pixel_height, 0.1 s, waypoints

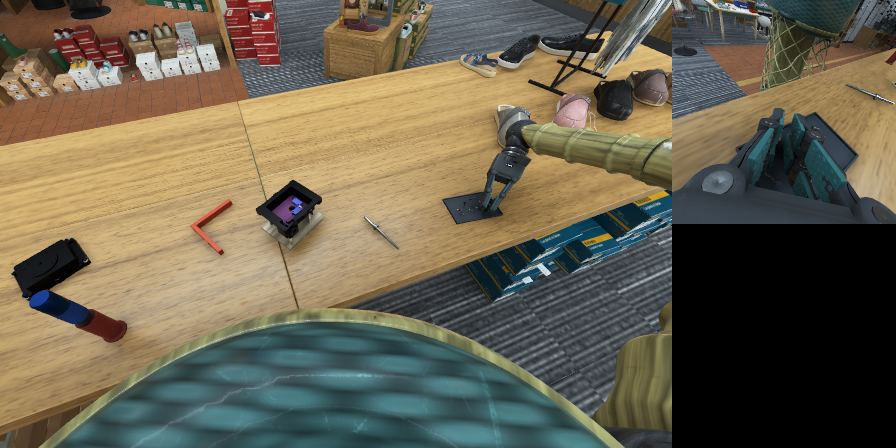R 442 619 519, -45 49 -75, -85 0 52, 12. Base. Camera 653, 0 81 59, 100 0 0

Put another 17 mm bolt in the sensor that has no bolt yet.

R488204033500500500495 B500500500
